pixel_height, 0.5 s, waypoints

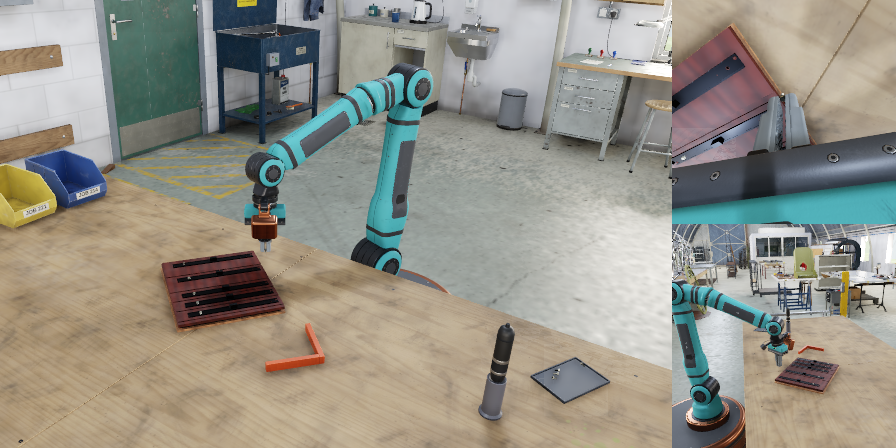R -162 785 1492, 1 100 -9, 100 -1 8, 6. Base. Camera 858, 2 43 90, 100 -5 0

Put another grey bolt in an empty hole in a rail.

R245246054507491502499
